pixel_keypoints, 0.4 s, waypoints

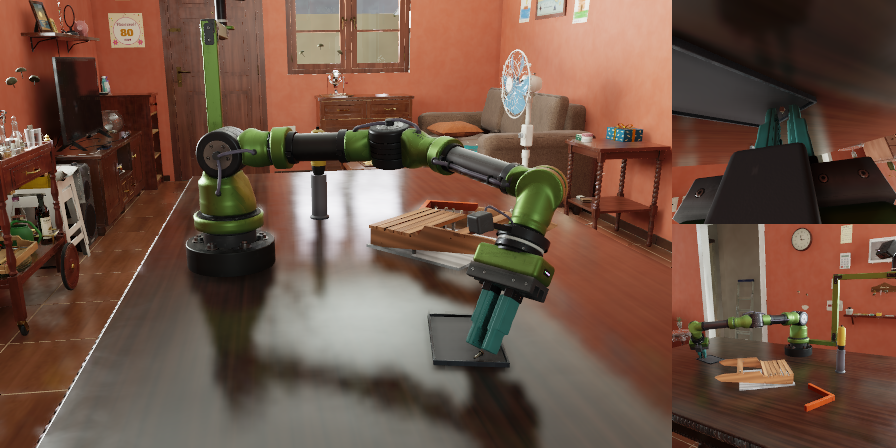R 193 151 783, -39 91 -14, 68 18 -71, 13. Camera 382, -2 -96 -27

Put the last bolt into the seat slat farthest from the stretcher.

R692580547636664502658676502
